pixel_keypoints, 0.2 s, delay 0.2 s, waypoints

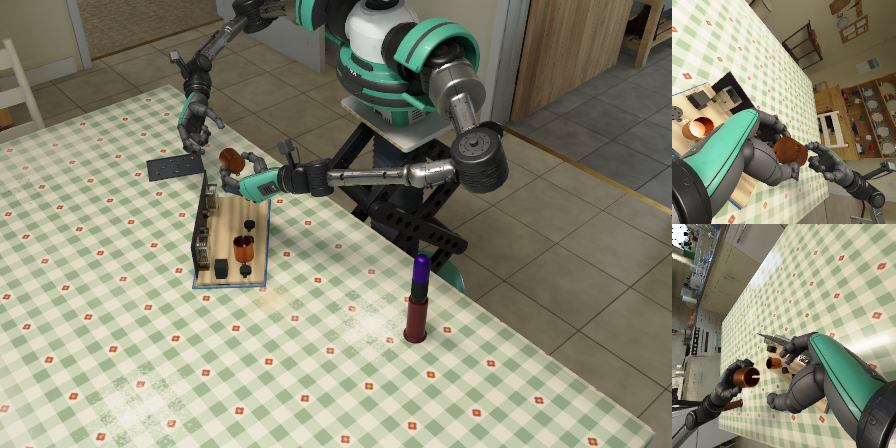R -298 -205 1617, 65 58 -49, -67 75 -1, 59, tips 15 10 125, 24 84 125, 6 84 126, -10 40 66, -21 39 59. L -221 -132 1522, -54 -50 68, 75 -65 12, 37, tips 15 -20 124, 24 -72 125, 6 -73 125, -10 -43 56, -22 -42 51. Base. Camera 1069, -1 -77 -63

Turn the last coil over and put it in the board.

R357350495388364480368404487t500501500i500500500m500500500r500500500l500500500 L419446517401397513386416514t501482496i499511498m500509498r500501500l501501501 B500500500
